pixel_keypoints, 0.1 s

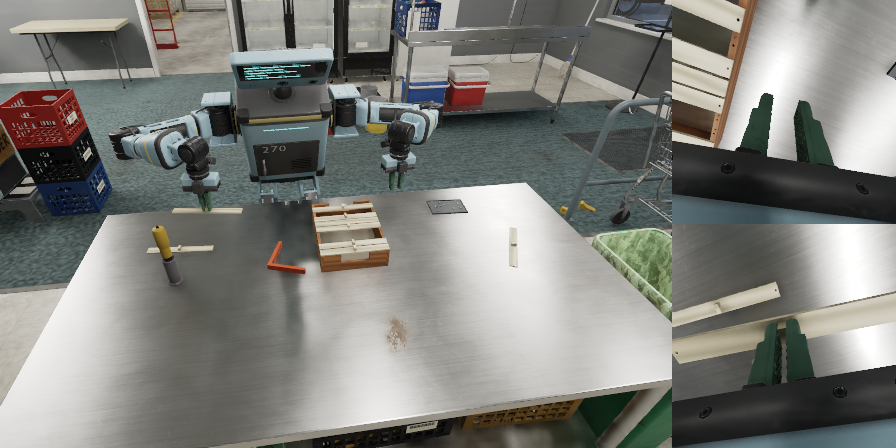R -437 -58 1319, 0 81 59, 100 0 0, 7. L 218 -139 1426, 0 80 60, 96 -17 23, 22. Base. Camera 1681, 0 -80 -60

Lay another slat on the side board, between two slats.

R364426500369473500374473500 L561398500 B493535475
